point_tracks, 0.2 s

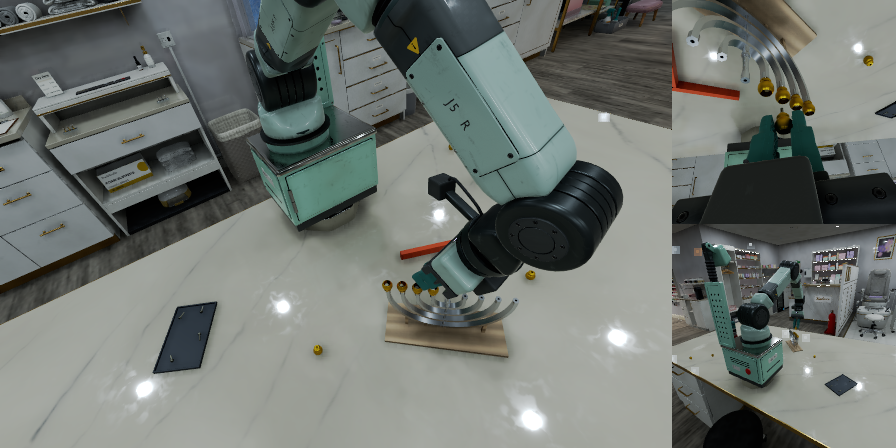R 141 77 460, -21 38 90, -74 54 -40, 17. Camera 1330, -15 -72 -68
0: (478.1, 250.1, 0.352)
1: (435.2, 266.5, 0.467)
2: (420.0, 281.3, 0.452)

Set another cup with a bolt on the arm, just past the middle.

0: (513.8, 241.4, 0.356)
1: (454.5, 265.7, 0.465)
2: (446.6, 282.1, 0.447)
